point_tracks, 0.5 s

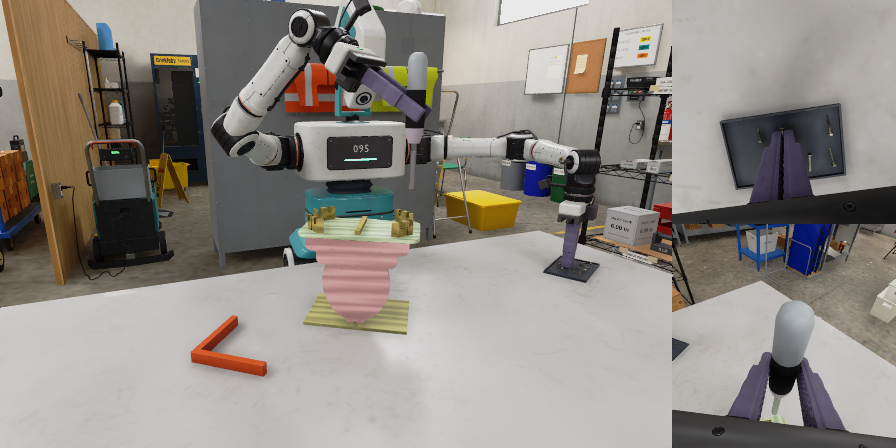R 141 -189 715, 73 65 -22, -48 25 -84, 32. L 598 99 1094, 0 96 27, 67 -20 71, 2. Base. Camera 409, 0 -96 -27
0: (365.2, 70.5, 0.742)
1: (422.9, 110.4, 0.737)
2: (413.3, 111.1, 0.693)
10: (573.5, 216.6, 1.062)
11: (567.7, 260.4, 1.102)
12: (565.3, 262.7, 1.086)
base: (0.000, 0.000, 0.000)

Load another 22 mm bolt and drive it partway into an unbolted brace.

0: (365.1, 69.8, 0.742)
1: (419.9, 109.9, 0.724)
2: (416.2, 110.1, 0.707)
10: (570.2, 201.8, 1.041)
11: (557.0, 246.8, 1.082)
12: (555.7, 248.3, 1.065)
